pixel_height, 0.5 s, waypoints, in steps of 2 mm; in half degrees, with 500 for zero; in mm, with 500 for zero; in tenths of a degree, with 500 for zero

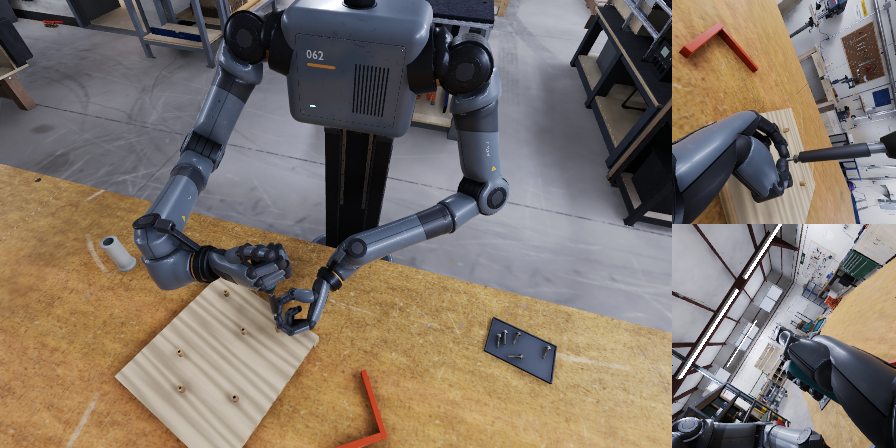R -74 446 340, 82 -19 54, 54 -5 -84, 0, tips 68 94 79, 25 50 88, 6 45 83, -13 41 79. L -122 677 308, -97 -4 -23, -19 -45 87, 0, tips 17 -39 108, 24 -52 109, 6 -44 70, -13 -41 62. Base. Camera 1542, 1 76 65, 100 -2 0

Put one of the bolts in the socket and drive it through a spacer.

R287239549500500501500t498501501i500499495m500499494r500500496 L274315434t501497499i500505497m500500500r500500500
